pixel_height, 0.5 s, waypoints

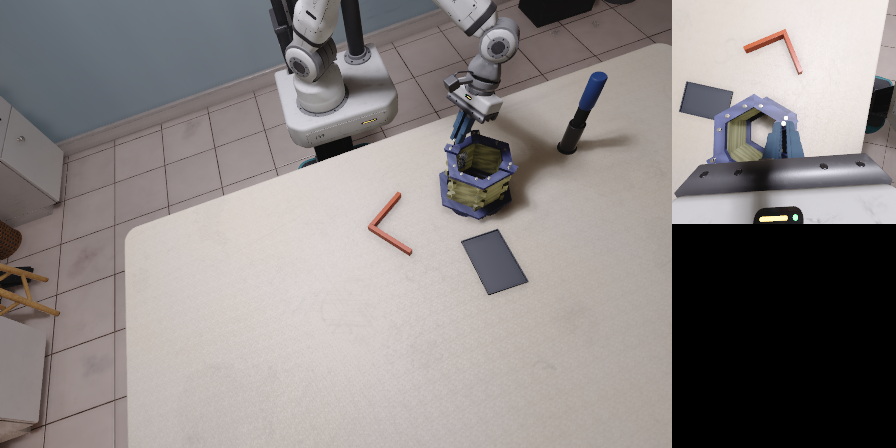R 157 760 667, -31 93 -21, -54 1 84, 6. Base. Camera 937, -15 85 51, 98 17 0

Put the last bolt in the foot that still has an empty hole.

R456135170499500504494 B500500500
